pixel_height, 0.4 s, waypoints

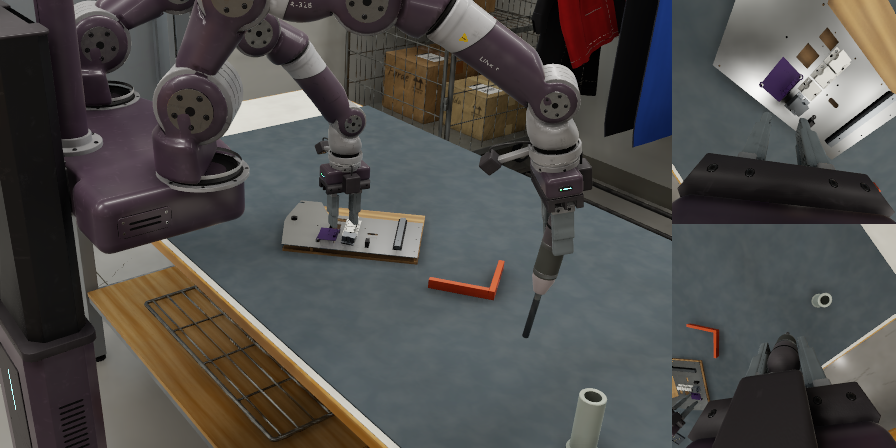R 333 538 1039, 19 98 8, 4 8 -100, 39. L 34 764 1538, 0 100 1, 93 0 37, 36. Base. Camera 845, 1 45 89, 100 -2 0

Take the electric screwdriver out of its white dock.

R508211304513475506490 L328213080500445500500 B500500500
